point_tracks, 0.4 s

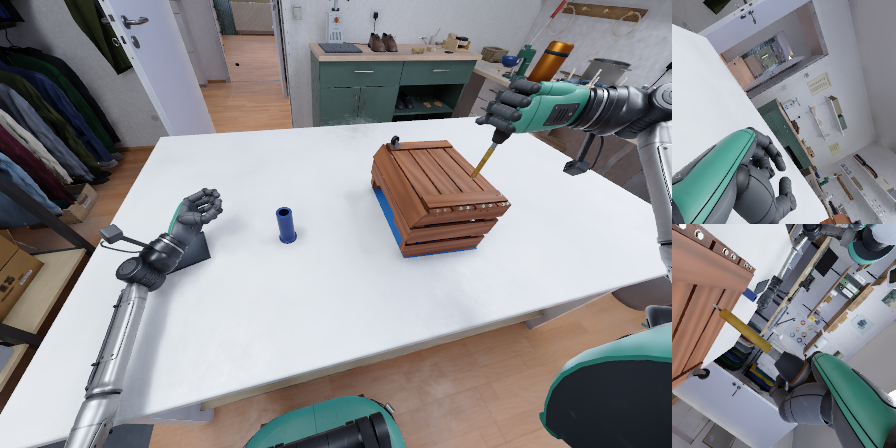R 286 -230 435, -52 -59 61, -85 41 -33, 0, tips 34 64 102, 20 39 66, 5 38 66, -9 34 62, -22 32 59. L -272 -64 538, 87 -45 20, 48 66 -58, 1, tips 18 -35 107, 18 -59 108, 7 -43 75, -10 -40 66, -21 -39 59. Base. Head -14 37. Camera 1243, 4 -67 -74
0: (550.9, 124.6, 0.362)
1: (485.2, 103.5, 0.439)
2: (478.7, 106.0, 0.432)
3: (0.034, 0.064, 0.102)
4: (0.020, 0.039, 0.066)
5: (0.005, 0.038, 0.066)
6: (-0.009, 0.034, 0.062)
7: (-0.022, 0.032, 0.059)
10: (171.2, 218.9, 0.514)
11: (222.7, 198.9, 0.532)
12: (221.1, 193.8, 0.544)
13: (0.018, -0.035, 0.107)
14: (0.018, -0.059, 0.108)
15: (0.007, -0.043, 0.075)
16: (-0.010, -0.040, 0.066)
17: (-0.021, -0.039, 0.059)
base: (0.000, 0.000, 0.000)
head: (-0.240, 0.652)

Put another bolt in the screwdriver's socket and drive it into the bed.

0: (584.0, 137.7, 0.358)
1: (512.4, 116.2, 0.440)
2: (505.7, 119.4, 0.435)
3: (0.034, 0.065, 0.102)
4: (0.021, 0.047, 0.057)
5: (0.005, 0.048, 0.059)
6: (-0.011, 0.044, 0.055)
7: (-0.022, 0.041, 0.048)
10: (171.1, 218.9, 0.514)
11: (222.6, 198.9, 0.532)
12: (221.0, 193.8, 0.544)
15: (0.006, -0.044, 0.075)
